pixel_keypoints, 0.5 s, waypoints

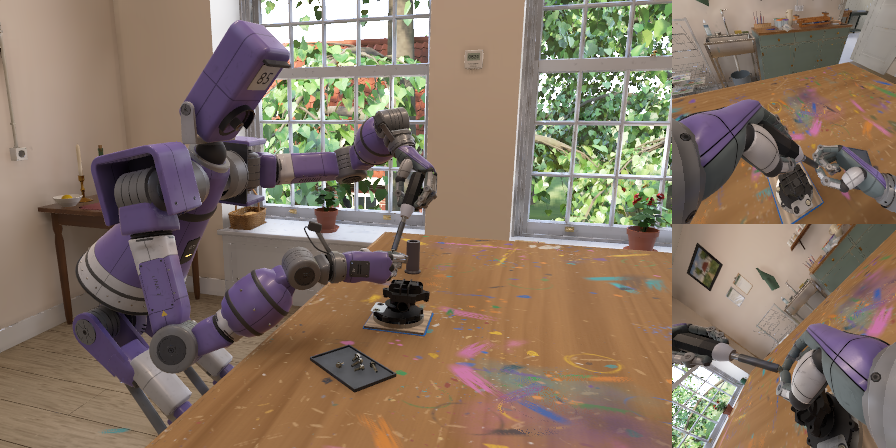R 128 68 1166, 58 -9 81, 81 12 -57, 0, tips 17 39 106, 19 54 107, 7 45 63, -10 43 56. L 164 -48 1194, -30 93 -22, -89 -18 42, 22, tips 15 -28 124, 24 -68 126, 6 -64 125, -10 -43 56. Base. Camera 1256, -1 -97 -22

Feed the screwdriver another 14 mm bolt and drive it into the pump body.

R528557500t501504498i501494496m500500500r500499501 L579383477564461488575461488t502480494i497515495m500506498r500500500 B500500500
